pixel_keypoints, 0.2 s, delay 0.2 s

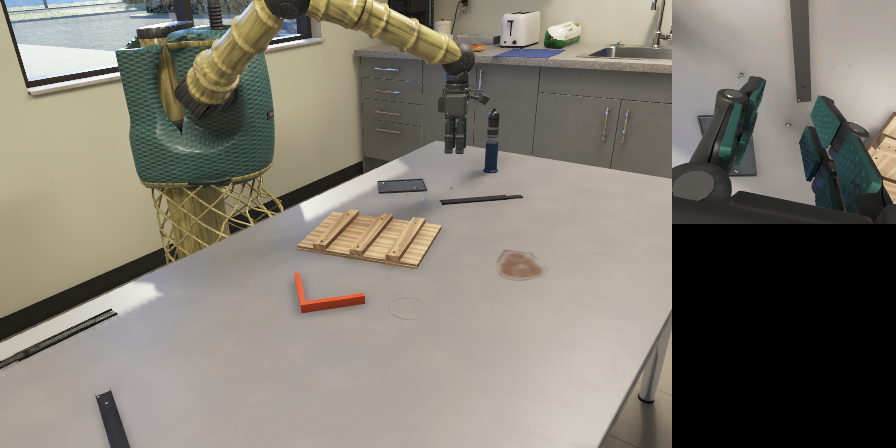R 336 -223 1503, 6 91 42, -32 42 -85, 44. Base. Camera 1374, -6 -91 -42

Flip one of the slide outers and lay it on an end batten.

R613364506609419507613431505 B500500500
